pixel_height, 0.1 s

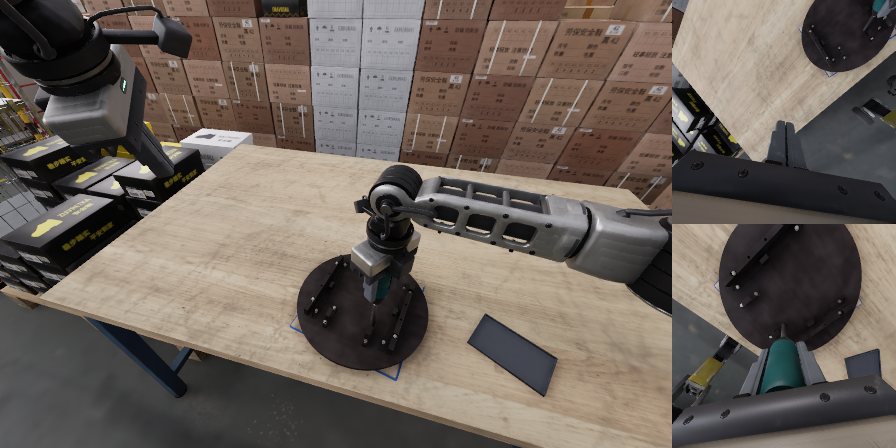R 80 405 299, 0 100 0, 79 0 61, 36. L -226 161 311, -1 93 38, 26 37 -89, 0. Base. Head 11 40. Camera 569, 0 64 77, 100 0 0

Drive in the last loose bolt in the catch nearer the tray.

R378289158500500500490 L161164408500500500505
